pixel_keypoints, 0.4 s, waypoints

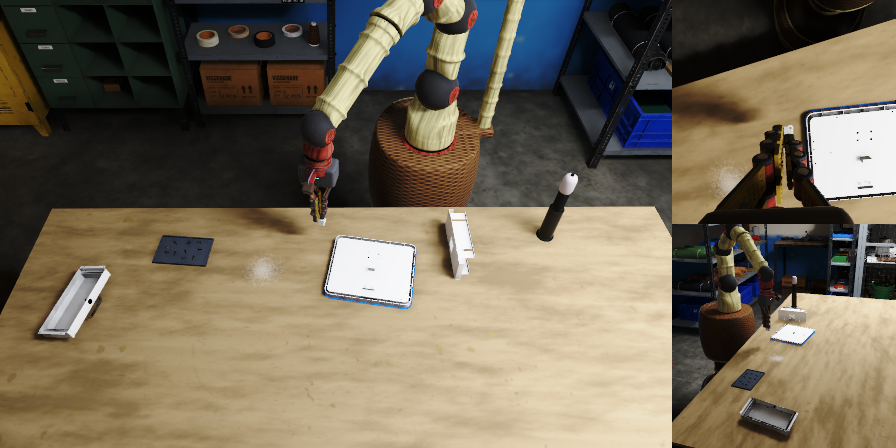R -43 -31 1388, 0 66 75, 97 18 -15, 1. Base. Camera 1893, 0 -66 -75

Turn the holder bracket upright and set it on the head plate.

R482432500481481499486482500 B500536500
